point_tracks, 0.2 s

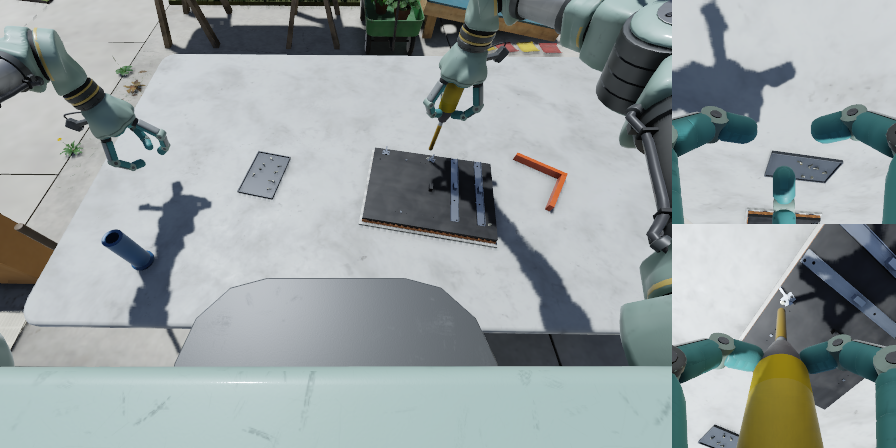R 246 -250 664, -3 53 85, -9 84 -53, 28, tips 0 -25 132, 18 10 132, -17 10 132. L -424 -158 678, 26 50 82, -47 -68 56, 43, tips 0 30 133, 26 -15 133, -26 -15 133. Base. Head 0 59. Camera 1368, 0 -52 -86
0: (465.2, 59.7, 0.562)
1: (442.7, 106.2, 0.676)
2: (444.9, 119.7, 0.651)
3: (0.000, -0.025, 0.132)
4: (0.018, 0.010, 0.132)
5: (-0.017, 0.010, 0.132)
10: (104.9, 112.4, 0.579)
11: (150.4, 147.3, 0.696)
12: (153.8, 162.2, 0.660)
13: (0.000, 0.030, 0.133)
14: (0.026, -0.015, 0.133)
15: (-0.026, -0.015, 0.133)
base: (0.000, 0.000, 0.000)
head: (0.000, 1.021)

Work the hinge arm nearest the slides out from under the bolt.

0: (463.6, 58.7, 0.561)
1: (441.9, 107.4, 0.671)
2: (443.4, 116.8, 0.654)
3: (0.001, -0.004, 0.118)
4: (-0.009, -0.007, 0.105)
5: (0.004, -0.004, 0.114)
10: (103.8, 112.9, 0.581)
11: (149.5, 147.6, 0.698)
12: (152.8, 162.5, 0.662)
base: (-0.004, -0.014, -0.023)
